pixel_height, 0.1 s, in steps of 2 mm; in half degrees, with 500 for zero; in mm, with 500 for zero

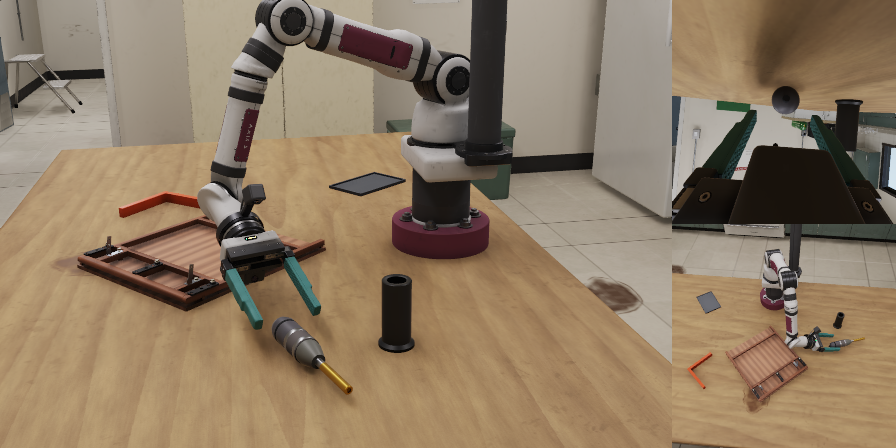R -76 449 950, 43 40 -81, 88 0 47, 72. Camera 1254, -1 33 95, 100 2 0

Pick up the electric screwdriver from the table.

R284312402500500500484
